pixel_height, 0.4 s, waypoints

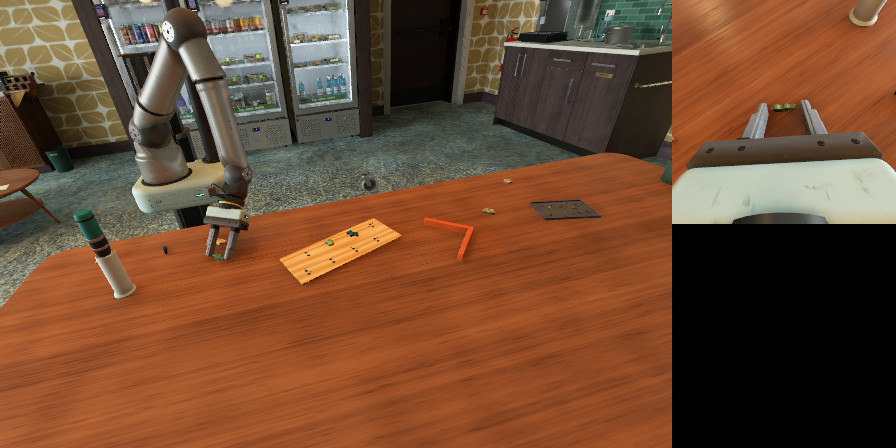R -351 506 708, -23 71 -67, -95 0 32, 47. Base. Camera 522, -4 53 85, 100 8 0

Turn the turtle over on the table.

R218252016500500500493 B500500500
